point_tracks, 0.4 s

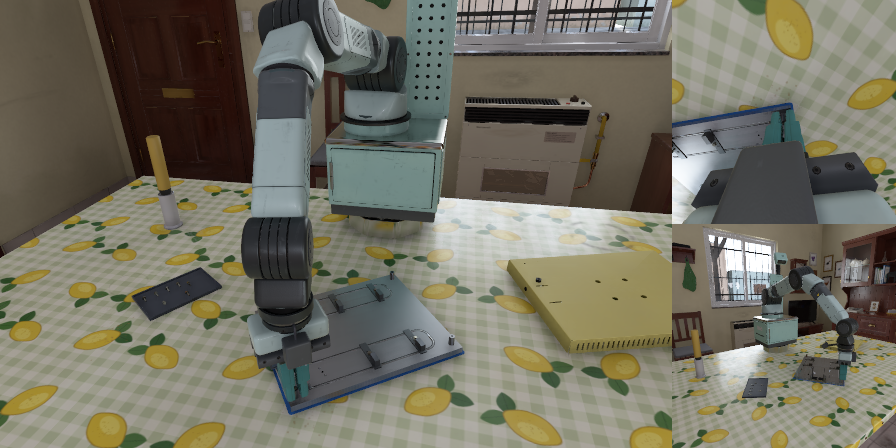R -57 225 610, 4 88 46, -93 20 -31, 8. Camera 1282, -4 -88 -46
0: (286.3, 316.9, 0.554)
1: (303.7, 381.5, 0.614)
2: (284.4, 387.9, 0.606)

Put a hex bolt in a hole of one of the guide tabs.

0: (286.6, 316.9, 0.554)
1: (302.9, 381.9, 0.614)
2: (285.8, 387.6, 0.606)
